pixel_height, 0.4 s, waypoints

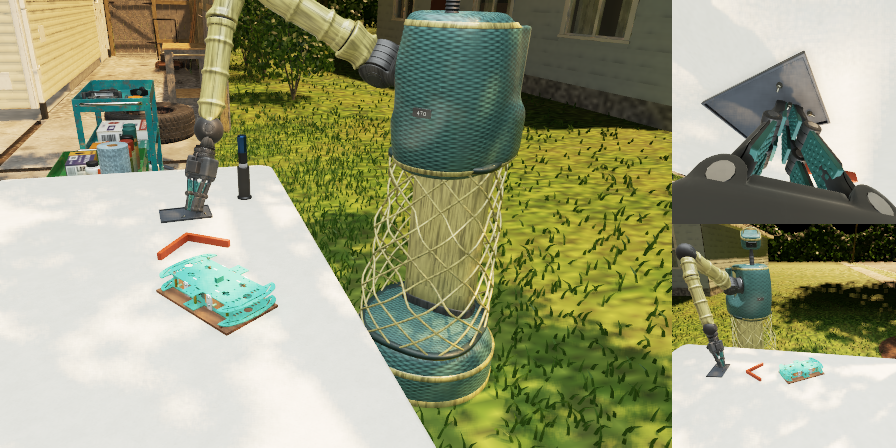R -409 570 1422, -16 91 -39, 93 0 -38, 7. Base. Camera 599, 1 40 92, 100 -3 0

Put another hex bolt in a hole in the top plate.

R193202038500514500499
